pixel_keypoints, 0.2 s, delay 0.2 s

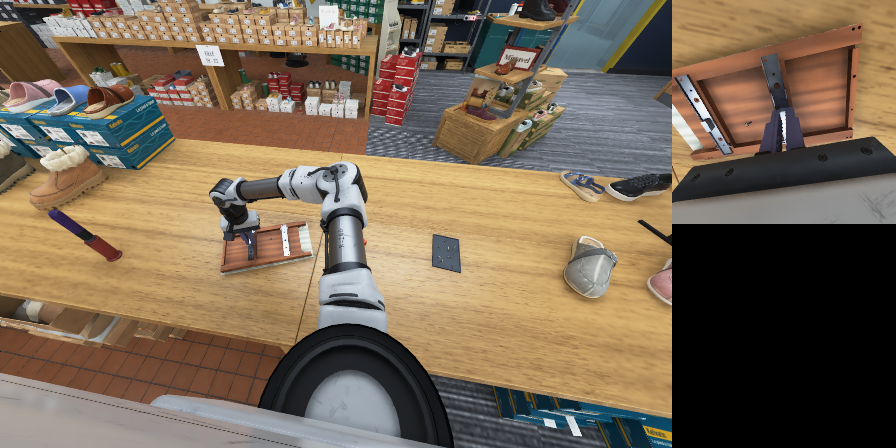R -307 59 798, 1 65 76, -97 19 -15, 7. Base. Head 9 50. Camera 705, 0 -64 -77

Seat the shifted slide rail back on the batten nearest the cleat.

R403491506416524504412525506 B500500500
